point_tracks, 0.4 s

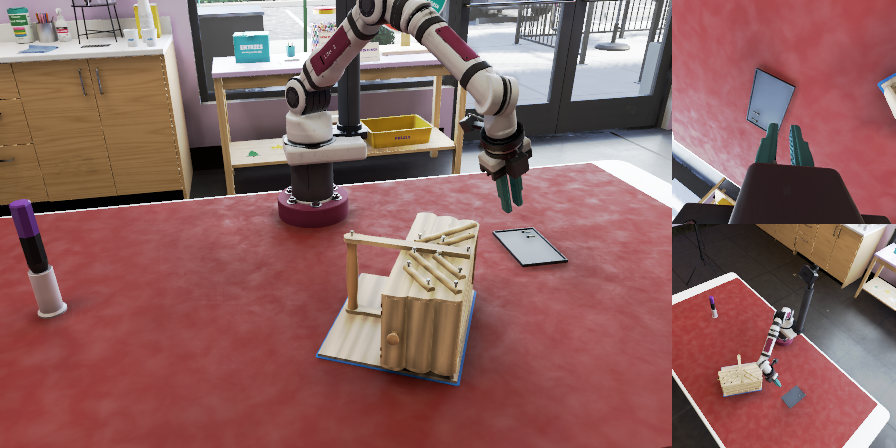R 324 -39 1009, 32 65 69, -84 54 -11, 13. Camera 570, -2 -89 -45
0: (503.9, 153.7, 0.926)
1: (518.2, 196.8, 1.011)
2: (503.9, 206.3, 1.007)

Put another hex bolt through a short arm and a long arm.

0: (523.6, 149.4, 0.990)
1: (524.2, 195.8, 1.076)
2: (517.5, 205.7, 1.058)
